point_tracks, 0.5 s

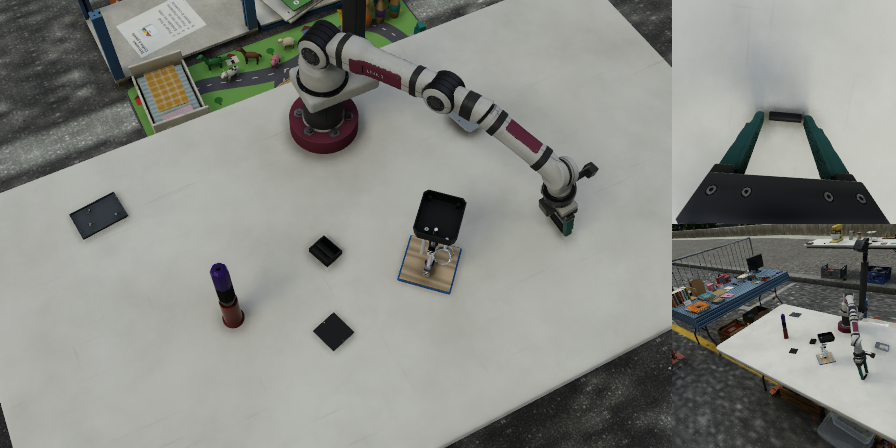R 506 -10 1730, 25 38 89, 45 77 -45, 59. Camera 1519, -1 -50 -87
0: (558.0, 197.2, 1.623)
1: (547.3, 205.5, 1.748)
2: (567.4, 232.0, 1.712)

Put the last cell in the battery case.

0: (558.2, 198.0, 1.625)
1: (552.6, 212.8, 1.740)
2: (562.5, 225.8, 1.723)
